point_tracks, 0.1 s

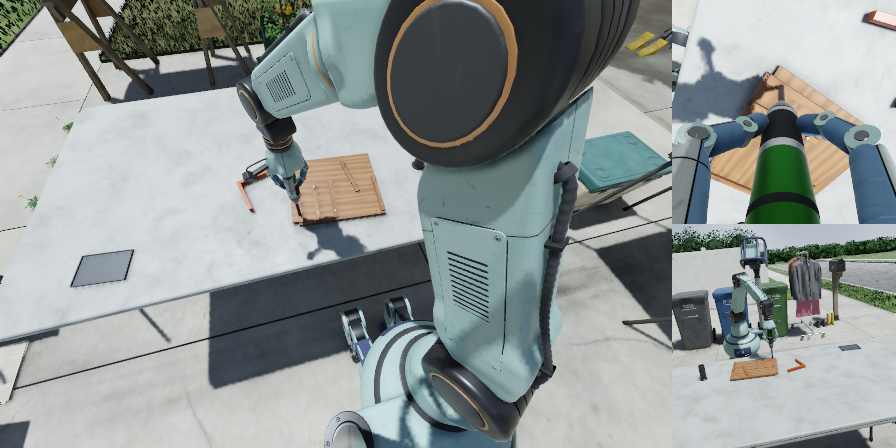R -120 -100 607, 0 47 88, -23 -86 46, 28, tips 0 -23 146, 18 10 146, -18 11 146. Base. Head -14 62. Camera 651, 0 -47 -88
0: (281.7, 152.9, 0.501)
1: (292.1, 193.1, 0.596)
2: (289.6, 179.3, 0.618)
3: (0.000, -0.023, 0.146)
4: (0.018, 0.010, 0.146)
5: (-0.018, 0.011, 0.146)
base: (0.000, 0.000, 0.000)
head: (-0.245, 1.081)

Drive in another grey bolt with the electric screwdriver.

0: (283.0, 158.0, 0.515)
1: (292.7, 194.4, 0.613)
2: (291.0, 185.0, 0.628)
3: (0.000, 0.004, 0.131)
4: (-0.014, -0.009, 0.121)
5: (0.013, -0.008, 0.122)
head: (-0.247, 1.079)
